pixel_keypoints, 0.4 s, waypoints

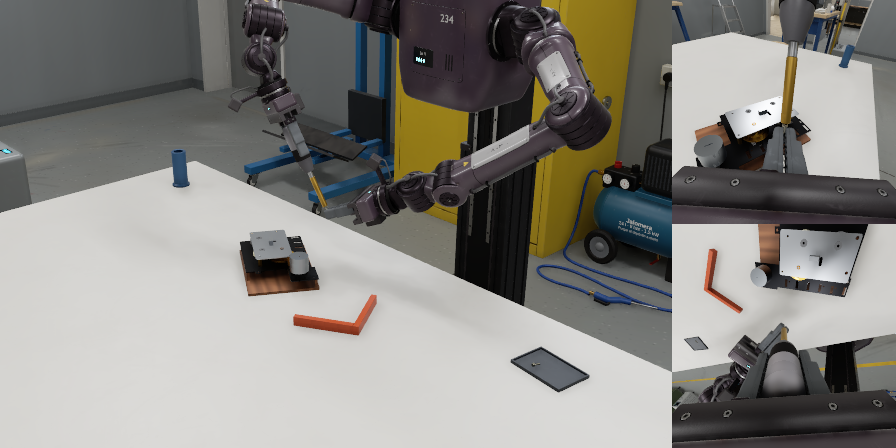R -76 -156 1811, 41 89 19, -29 -6 95, 35. L -9 -24 1835, -84 20 51, 41 -37 83, 2. Base. Camera 842, -1 -92 -40

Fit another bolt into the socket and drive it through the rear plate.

R440310500465389509462388491 L542463500495479499492482502 B500500500
